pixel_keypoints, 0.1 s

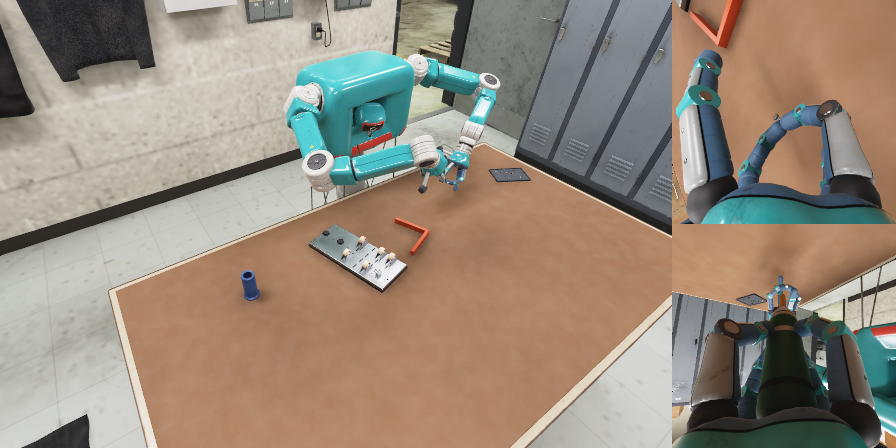R 329 -177 1213, 43 9 90, -40 -87 28, 28, tips 0 -21 121, 22 0 122, 0 20 123, -19 0 122. L 433 -153 1445, -38 92 11, -71 -37 61, 0, tips 0 5 111, 76 0 122, 0 -6 111, -76 0 122. Base. Camera 895, 0 -76 -65

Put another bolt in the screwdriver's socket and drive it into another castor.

R593402499603423501599410498t500530480i457497462m501457463r541497465 L623396500608438499612440499t500494496i500500500m500509493r500500500 B500500500
